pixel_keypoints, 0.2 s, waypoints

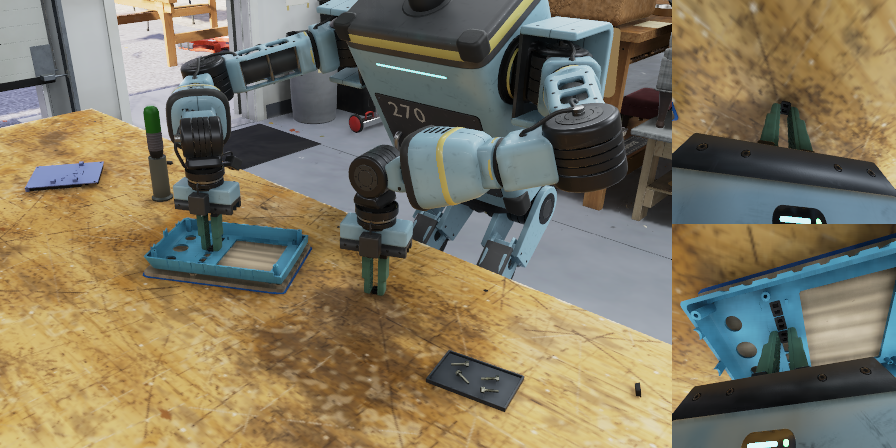R -234 36 1237, 0 90 43, 97 11 -23, 12. L 66 105 1117, 1 90 43, 94 14 -30, 12. Base. Camera 597, -1 -90 -44

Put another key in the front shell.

R370439500364524501388529499 L539496500543592502532589498
